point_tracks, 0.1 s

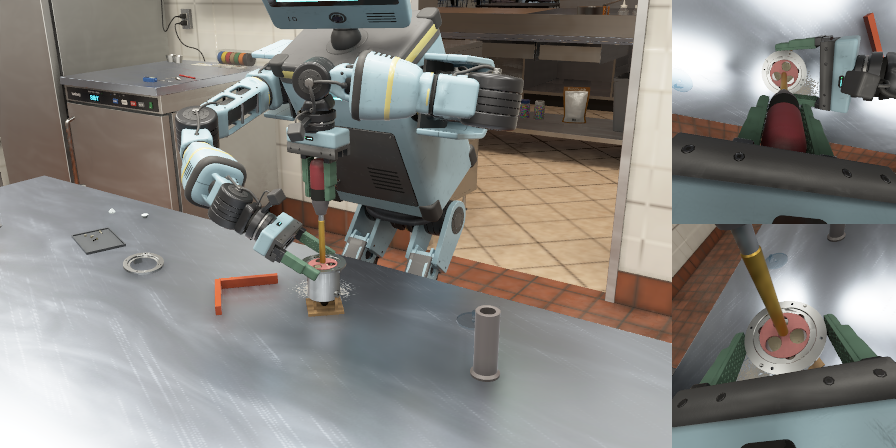R -30 75 1362, 85 53 -7, -29 34 -89, 90. L -30 -60 1309, 3 93 36, -80 -19 57, 36. Base. Camera 630, -3 -94 -34
0: (267.2, 229.1, 1.371)
1: (328.0, 251.2, 1.411)
2: (310.4, 273.3, 1.313)
10: (316.4, 127.1, 1.267)
11: (307.5, 188.3, 1.325)
12: (331.0, 193.2, 1.293)
base: (0.000, 0.000, 0.000)

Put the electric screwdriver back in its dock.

0: (267.5, 230.2, 1.371)
1: (327.1, 253.6, 1.406)
2: (311.4, 273.5, 1.319)
10: (316.0, 123.1, 1.264)
11: (309.4, 184.9, 1.320)
12: (328.7, 188.8, 1.294)
